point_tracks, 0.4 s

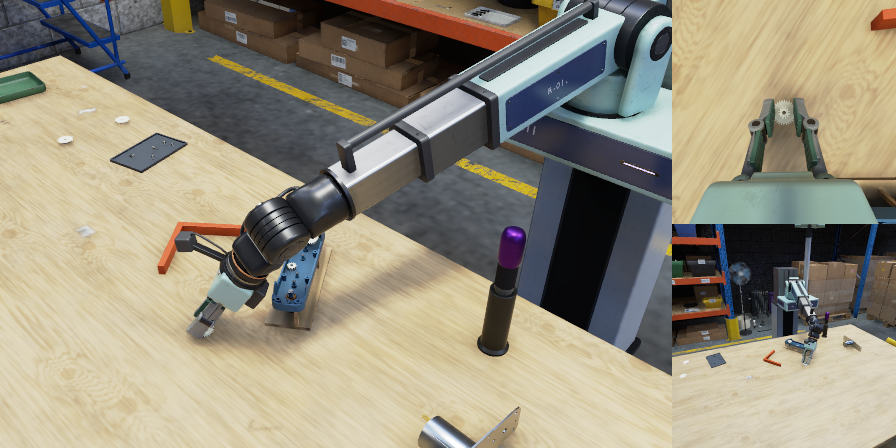R -210 150 1047, -57 62 54, 15 -57 81, 24. Base. Camera 753, 0 -81 -58
0: (238.0, 274.9, 0.982)
1: (196.0, 329.2, 1.030)
2: (204.8, 309.6, 1.065)
base: (0.000, 0.000, 0.000)

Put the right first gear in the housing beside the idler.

0: (237.9, 273.5, 0.981)
1: (197.4, 324.5, 1.034)
2: (203.2, 311.6, 1.058)
